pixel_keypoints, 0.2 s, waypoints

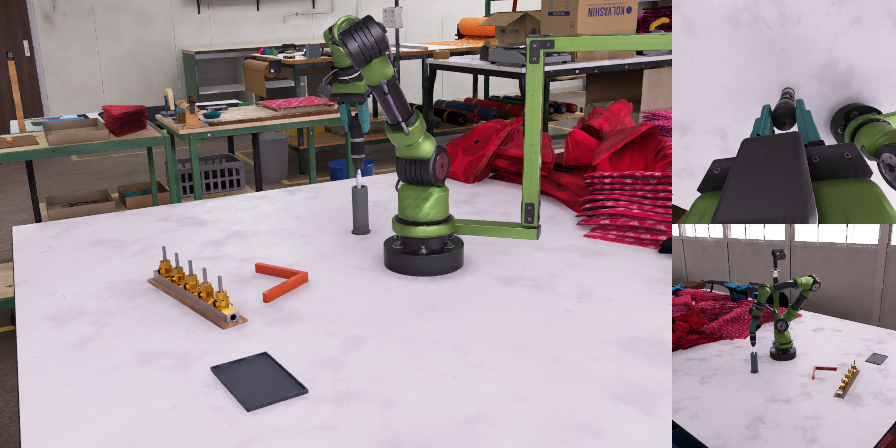R 50 -231 1741, 19 82 55, 89 9 -44, 33. Camera 540, -4 -96 -29

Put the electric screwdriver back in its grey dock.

R512307506517376502524377510
